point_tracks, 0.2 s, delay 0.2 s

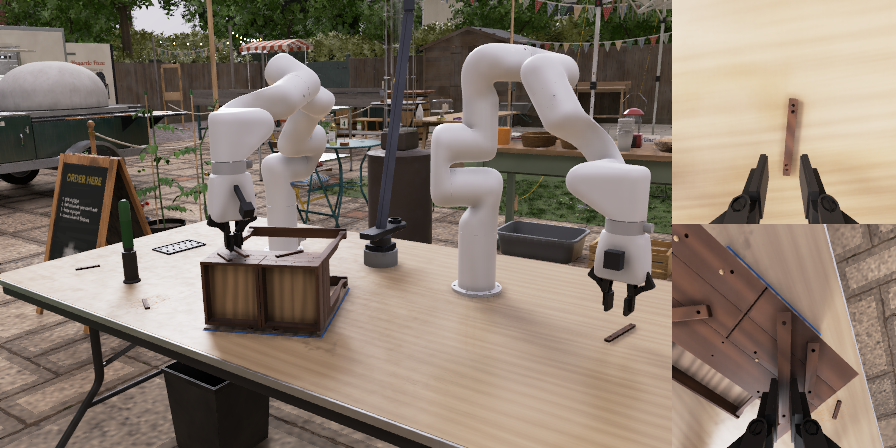R -230 34 1383, 2 97 23, -87 14 -48, 11. L 588 160 1284, 2 97 24, 70 15 -70, 32. Camera 544, -3 -97 -23
0: (229.1, 185.1, 1.355)
1: (238.9, 237.0, 1.390)
2: (225.9, 239.0, 1.375)
10: (622.5, 244.4, 1.256)
11: (630.5, 303.0, 1.266)
12: (605.1, 297.1, 1.302)

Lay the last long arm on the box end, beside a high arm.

0: (229.3, 188.6, 1.356)
1: (236.9, 240.8, 1.388)
2: (228.3, 242.1, 1.378)
10: (622.6, 244.4, 1.256)
11: (630.6, 303.0, 1.266)
12: (605.2, 297.1, 1.302)
